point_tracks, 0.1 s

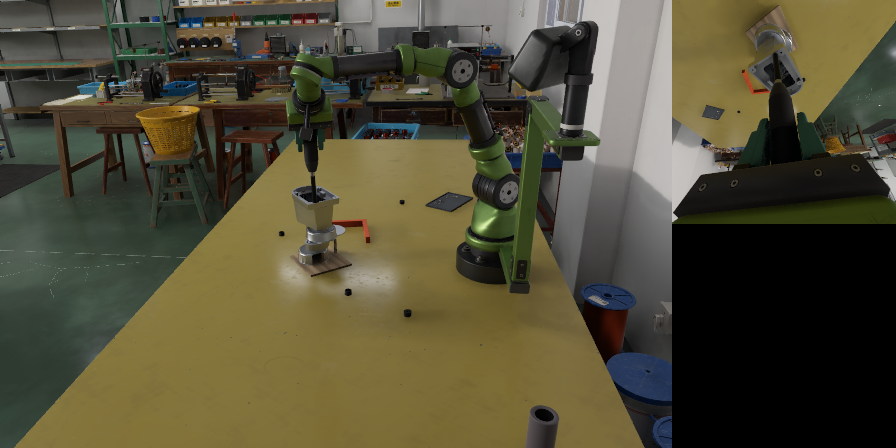R -60 -186 1236, -3 53 85, -99 10 -9, 37. Camera 648, -4 -92 -39
0: (308.2, 105.2, 1.134)
1: (321.4, 141.3, 1.239)
2: (296.8, 143.5, 1.234)

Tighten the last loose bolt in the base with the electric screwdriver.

0: (309.9, 106.3, 1.136)
1: (320.3, 142.3, 1.240)
2: (299.9, 143.9, 1.236)
